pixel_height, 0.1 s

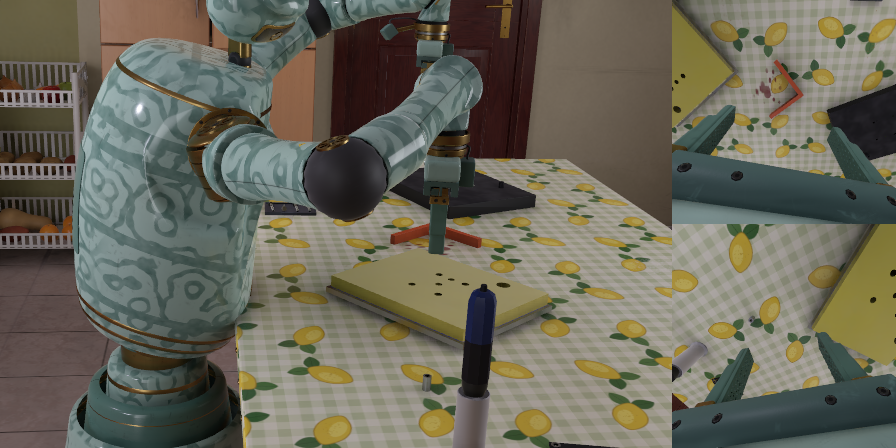R 160 415 1244, 0 100 0, 11 0 99, 77. L 192 327 1813, 0 100 -1, 12 1 99, 110. Base. Camera 617, 1 31 95, 100 -4 0

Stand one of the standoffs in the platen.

R436270160500511500492 L429095291501512500500
